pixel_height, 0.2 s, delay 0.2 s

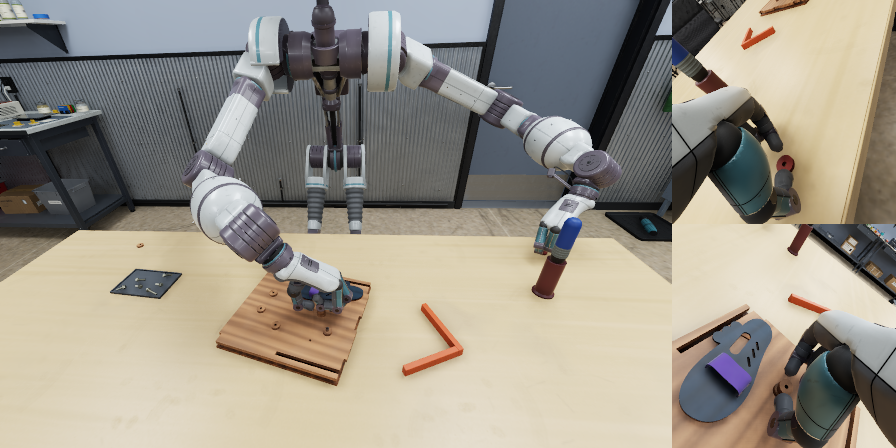R -50 516 473, 0 100 0, 100 0 -8, 14, tips 24 34 133, 26 82 135, 9 54 93. L 592 539 708, 0 100 1, 76 0 65, 14, tips 24 -33 132, 26 -83 134, 9 -54 90. Base. Camera 550, -2 52 85, 100 3 0

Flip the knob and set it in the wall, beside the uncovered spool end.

R320310034t500500500i500500500m500500500 L542251002500500500502t500501501i500498501m500499504 B500500500
